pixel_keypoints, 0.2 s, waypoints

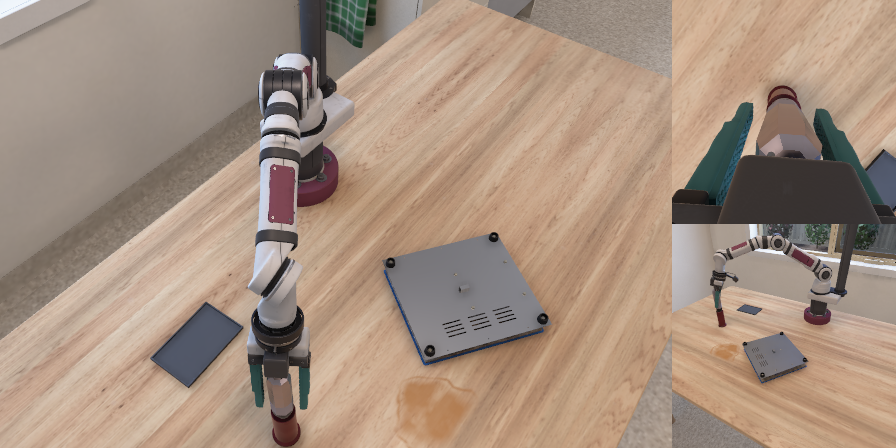R -81 261 871, -2 80 60, -100 -4 2, 54. Camera 986, 1 -63 -77

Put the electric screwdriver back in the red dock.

R442678500470761500421757500
